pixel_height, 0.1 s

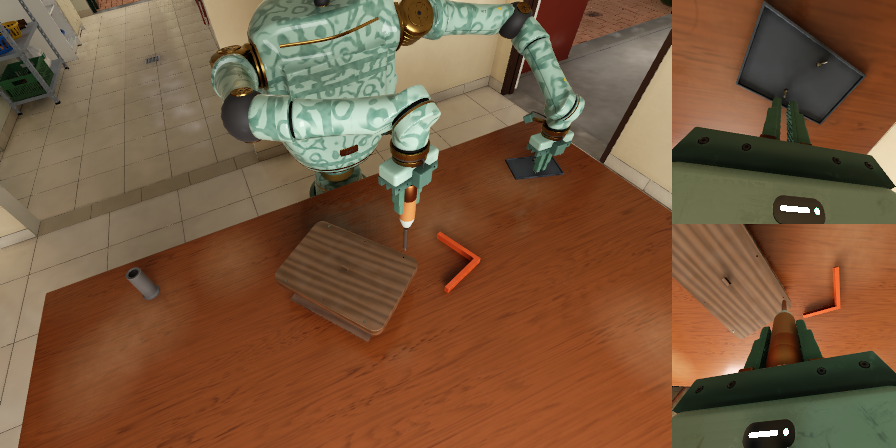R 84 553 527, 0 100 0, 79 0 61, 34. L 544 805 874, 0 100 0, 95 0 32, 10. Base. Camera 840, -9 75 65, 99 11 0

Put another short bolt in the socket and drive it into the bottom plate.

R405206273500500500490 L536166027500501500501 B500500500
